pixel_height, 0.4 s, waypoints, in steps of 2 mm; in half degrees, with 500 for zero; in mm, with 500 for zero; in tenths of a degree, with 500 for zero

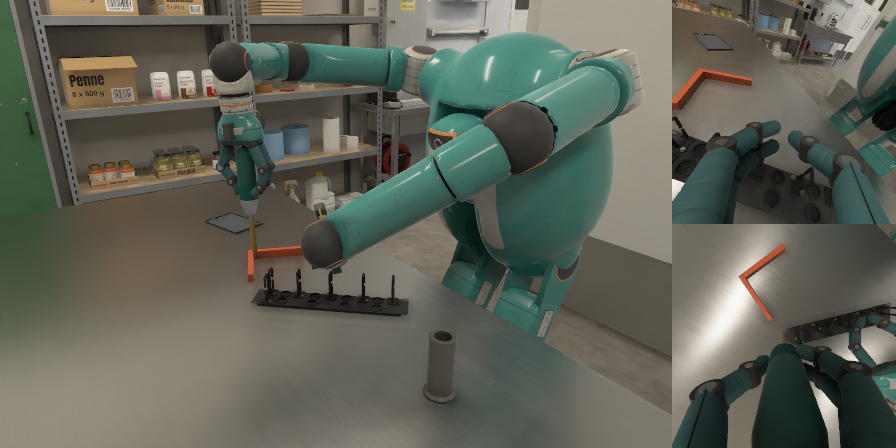R -179 274 920, 5 100 0, 93 -5 -36, 26, tips 0 -22 145, 12 20 146, -12 22 146. L -4 397 868, 8 47 88, 97 -23 4, 8, tips 0 13 146, 12 -12 147, -12 -12 146. Base. Camera 1259, -1 36 93, 100 2 0

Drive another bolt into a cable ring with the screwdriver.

R255211470504495499486t500527487i500481494m500477490 L337253431500501500501t500500500i500500500m500500500 B500500500
